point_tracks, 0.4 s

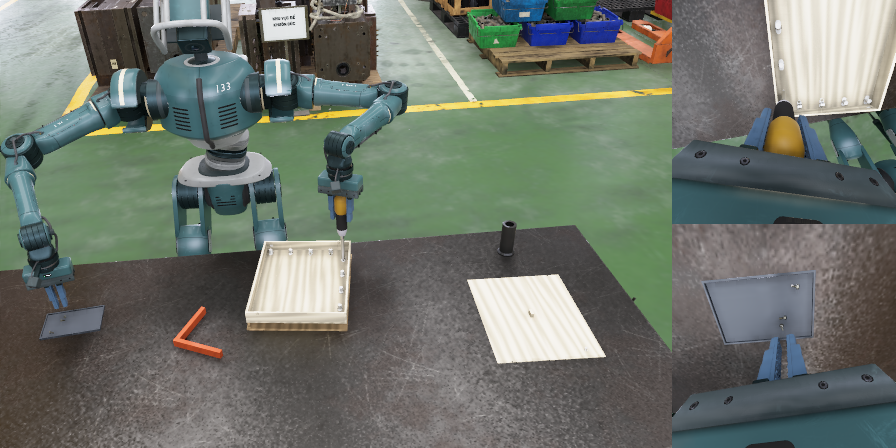R -721 205 1545, 4 84 55, -94 21 -26, 10. L 15 -23 1592, 3 84 54, -93 -17 32, 36. Base. Camera 1035, -4 -83 -55
0: (45.3, 264.7, 1.479)
1: (65.2, 299.9, 1.549)
2: (53.2, 302.7, 1.541)
10: (339.2, 175.0, 1.528)
11: (330.8, 212.9, 1.601)
12: (350.2, 216.2, 1.583)
base: (0.000, 0.000, 0.000)

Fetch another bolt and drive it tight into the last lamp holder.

0: (45.2, 264.7, 1.479)
1: (65.2, 299.9, 1.549)
2: (53.1, 302.7, 1.541)
10: (339.8, 174.8, 1.528)
11: (337.5, 213.8, 1.596)
12: (344.5, 215.0, 1.589)
